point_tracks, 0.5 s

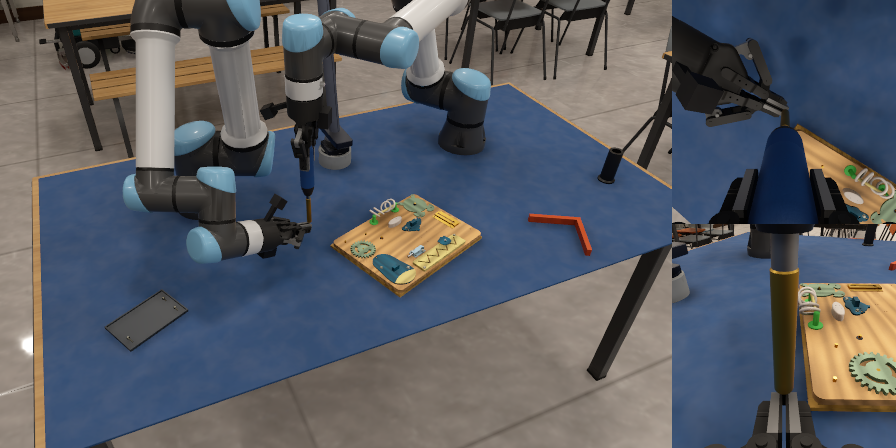R -81 10 1328, 68 -12 72, 69 46 -56, 2. L -63 -148 1218, 0 78 63, 26 -61 75, 32. Camera 925, 1 -78 -63
0: (262.1, 234.2, 1.241)
1: (297.9, 225.2, 1.334)
2: (303.9, 229.4, 1.322)
10: (304.1, 105.4, 1.142)
11: (309.5, 149.1, 1.237)
12: (302.5, 161.5, 1.198)

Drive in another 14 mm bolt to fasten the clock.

0: (262.1, 234.6, 1.242)
1: (295.9, 224.0, 1.339)
2: (306.0, 231.2, 1.318)
10: (304.1, 105.1, 1.141)
11: (307.4, 152.6, 1.224)
12: (304.7, 157.3, 1.209)
